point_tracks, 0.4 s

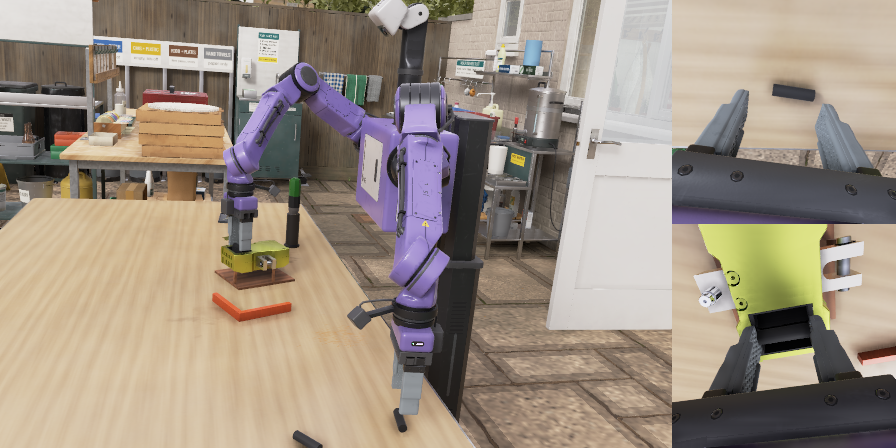R -242 47 1579, -5 97 23, 58 22 -79, 49. L 108 265 987, -7 96 25, -6 -26 96, 66. Base. Camera 1320, 7 -96 -25
0: (239.6, 194.9, 1.551)
1: (232.5, 238.6, 1.606)
2: (245.0, 245.2, 1.552)
10: (411.8, 321.4, 0.957)
11: (399.6, 378.7, 1.029)
12: (408.6, 407.0, 0.946)
base: (0.000, 0.000, 0.000)

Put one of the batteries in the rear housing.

0: (240.3, 197.0, 1.549)
1: (233.2, 240.3, 1.604)
2: (244.7, 247.2, 1.554)
10: (411.8, 321.1, 0.957)
11: (399.6, 378.4, 1.029)
12: (408.6, 406.7, 0.946)
